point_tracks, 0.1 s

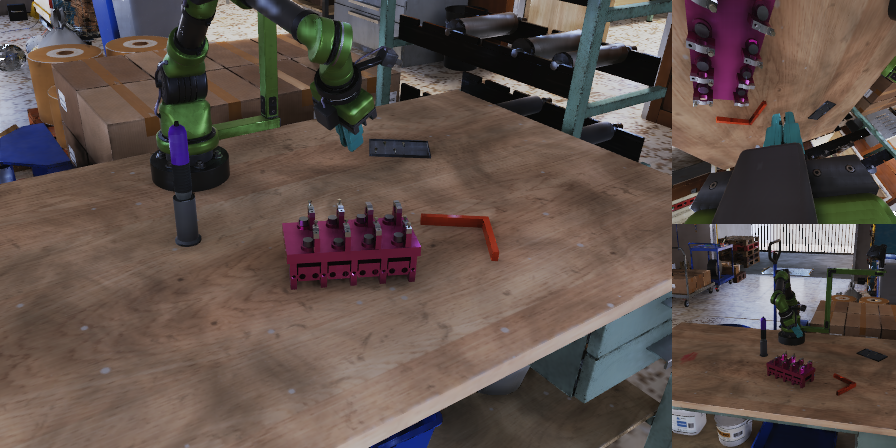R 26 -141 1084, 16 50 85, -68 -57 46, 6. Camera 631, 2 -87 -49
0: (339.7, 89.6, 0.981)
1: (356.0, 142.2, 1.078)
2: (345.1, 134.1, 1.090)

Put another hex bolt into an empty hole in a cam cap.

0: (333.0, 109.9, 0.953)
1: (364.9, 160.9, 1.040)
2: (356.8, 155.5, 1.053)
